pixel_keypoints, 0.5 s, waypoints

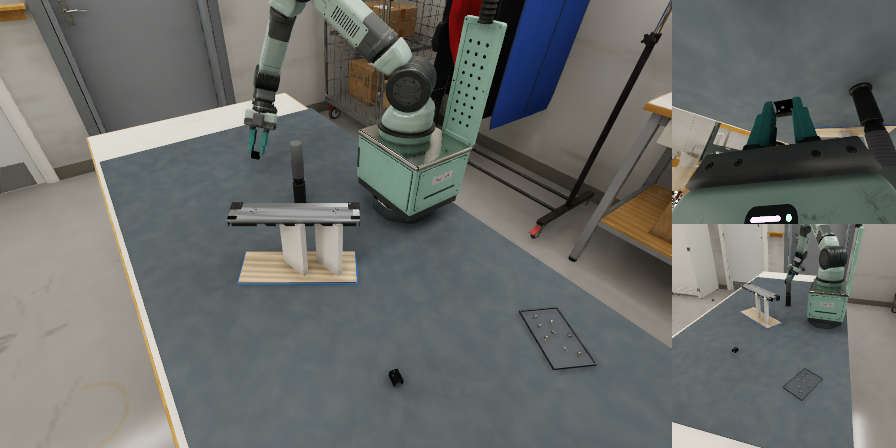R -261 -245 1203, -20 94 26, 98 20 2, 26. Camera 1482, 0 -76 -65

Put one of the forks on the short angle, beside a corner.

R427314279408366323414372324
